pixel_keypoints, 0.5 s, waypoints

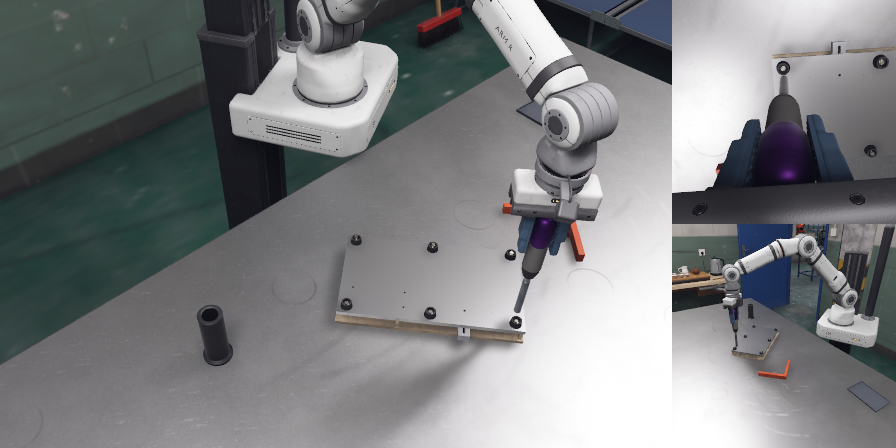R 295 29 942, 0 72 70, -99 -8 8, 34. Base. Camera 1651, 0 -71 -71

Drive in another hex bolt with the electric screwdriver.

R715361572703456567689454564 B500500500
